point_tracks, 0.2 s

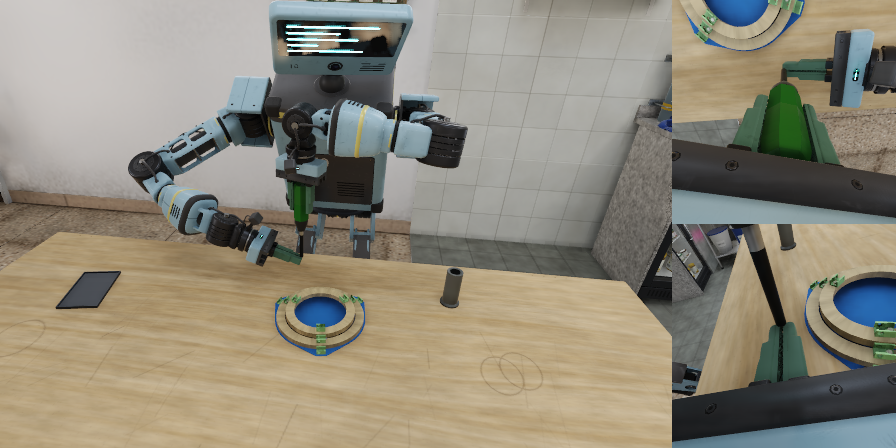R -102 91 1058, 93 37 7, -12 47 -87, 2. L -85 -43 982, -4 88 48, -91 -23 35, 33. Base. Camera 656, 2 -88 -47
0: (253.2, 241.0, 1.050)
1: (297.0, 255.5, 1.067)
2: (295.3, 260.0, 1.048)
10: (300.1, 158.3, 0.925)
11: (290.7, 202.9, 0.991)
12: (310.0, 207.6, 0.973)
base: (0.000, 0.000, 0.000)

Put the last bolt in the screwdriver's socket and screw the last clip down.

0: (253.0, 240.8, 1.049)
1: (296.8, 255.4, 1.066)
2: (295.2, 259.5, 1.049)
10: (300.4, 158.3, 0.925)
11: (296.6, 204.4, 0.985)
12: (304.2, 206.1, 0.979)
